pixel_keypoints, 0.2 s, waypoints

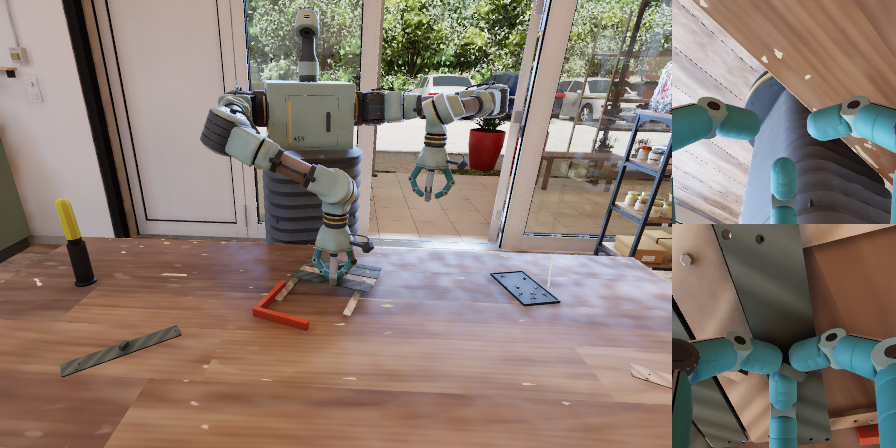R -7 138 944, -3 92 38, -88 15 -45, 7, tips 0 -10 132, 11 6 133, -10 5 133. L 262 -72 1067, -2 92 38, -31 36 -88, 34, tips 0 25 132, 22 -13 133, -22 -13 133. Base. Camera 511, 2 -92 -38

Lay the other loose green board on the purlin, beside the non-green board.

R498516500500579499493581502t500500499i497500498m504500498 L596398500 B500500500
